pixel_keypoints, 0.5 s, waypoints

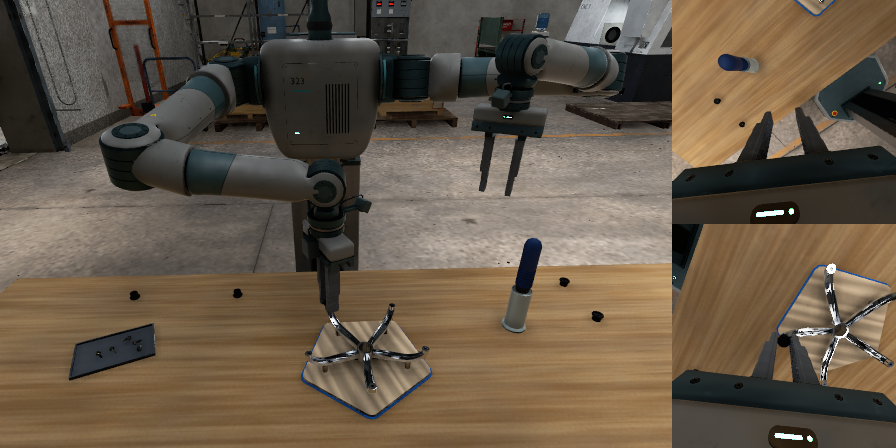R -14 158 806, 2 88 47, 44 41 -80, 22. L 340 -79 842, 1 89 46, -88 -22 43, 40. Camera 586, -1 -89 -46

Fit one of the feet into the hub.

R491543502489611496496624507 L668360499
